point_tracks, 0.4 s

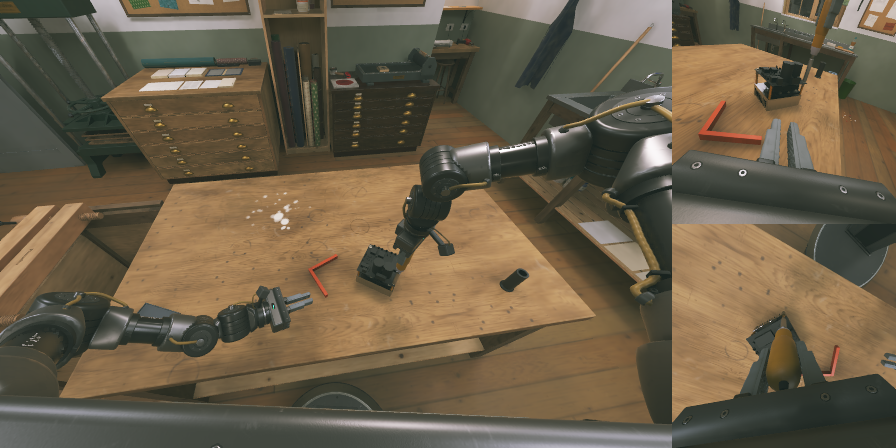R 197 90 639, -1 65 76, -69 55 -48, 34. L -88 231 690, 87 -14 48, 44 68 -59, 11. Base. Camera 803, 0 -66 -75
0: (415.8, 227.8, 0.548)
1: (409.1, 248.9, 0.652)
2: (398.8, 260.6, 0.626)
10: (267.0, 310.7, 0.633)
11: (308.2, 302.3, 0.681)
12: (304.6, 293.5, 0.699)
base: (0.000, 0.000, 0.000)

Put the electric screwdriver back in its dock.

0: (416.9, 225.0, 0.540)
1: (406.7, 250.5, 0.635)
2: (402.8, 254.8, 0.626)
10: (266.8, 311.0, 0.632)
11: (308.1, 302.5, 0.680)
12: (304.5, 293.7, 0.699)
